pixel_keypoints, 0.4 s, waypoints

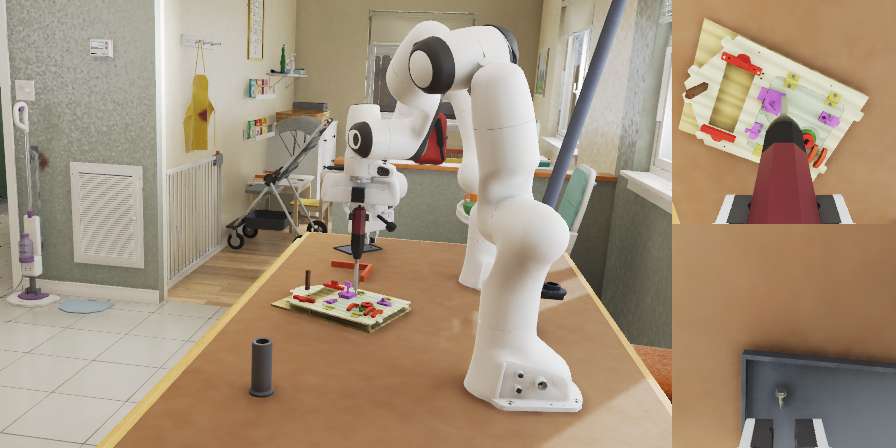R 122 57 2363, -4 98 22, -72 12 -68, 12. L 60 -21 1722, -4 97 23, 99 8 -15, 34. Camera 590, 4 -98 -22

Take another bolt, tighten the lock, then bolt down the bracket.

R535476501536524501530526501 L524417500525486501518485498
